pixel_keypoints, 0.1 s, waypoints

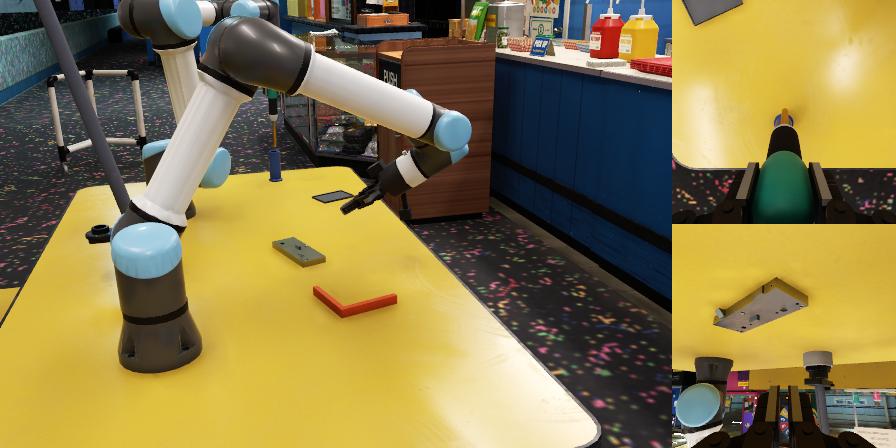R 36 -43 1562, -79 48 38, -24 33 -91, 6. L -210 -446 2211, 3 95 32, -98 10 -18, 34. Camera 618, -3 -95 -32

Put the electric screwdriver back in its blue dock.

R557432500516468502513475498 L432240520427295520441294519
